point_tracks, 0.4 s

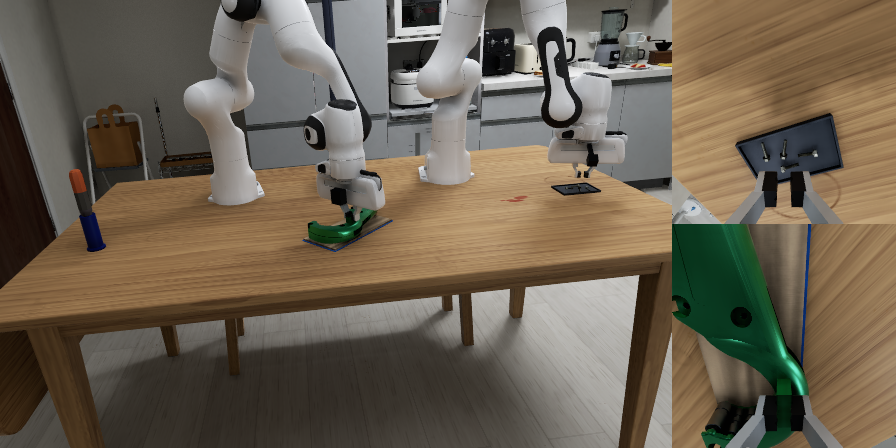R 40 -24 1238, 9 92 38, 73 20 -66, 10. L 732 -150 1431, 6 92 38, -97 -4 26, 11. Camera 519, -7 -92 -38
0: (346.9, 168.8, 1.192)
1: (346.3, 212.6, 1.248)
2: (355.1, 214.9, 1.228)
10: (587.1, 132.3, 1.385)
11: (575.8, 172.4, 1.435)
12: (587.2, 172.5, 1.427)

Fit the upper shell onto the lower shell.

0: (347.0, 168.5, 1.190)
1: (347.9, 212.8, 1.243)
2: (353.8, 214.3, 1.230)
10: (587.1, 132.3, 1.385)
11: (575.9, 172.4, 1.435)
12: (587.2, 172.5, 1.427)
